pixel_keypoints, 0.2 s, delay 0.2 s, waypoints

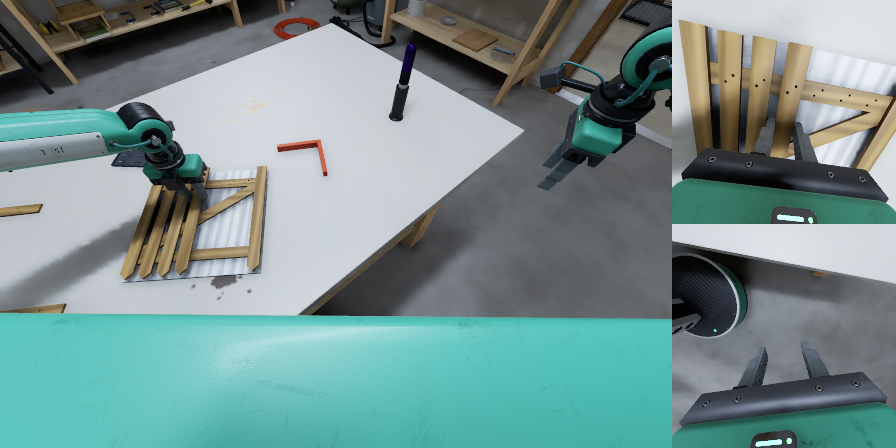R 394 -96 488, 1 52 85, 51 -74 44, 50. L -355 -71 670, 0 52 86, 100 -7 4, 26. Base. Camera 570, 0 -52 -85

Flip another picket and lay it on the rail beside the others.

R767336499708439499714402499 L337410511369459509354461509 B500500499
